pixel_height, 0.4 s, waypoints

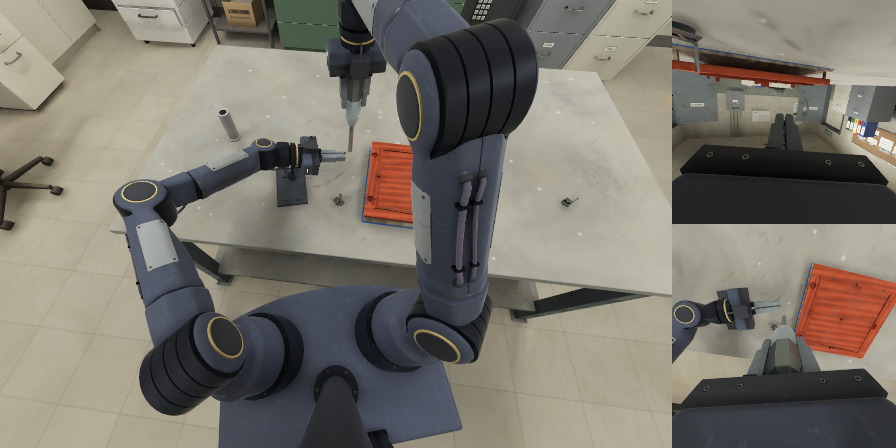R 40 387 511, 0 100 -1, 99 0 14, 34. L 16 594 533, 97 18 14, -14 0 99, 2. Base. Camera 689, 0 89 45, 100 0 0

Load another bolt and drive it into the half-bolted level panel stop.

R343092304500500500467 L340155095500500500498 B500500500
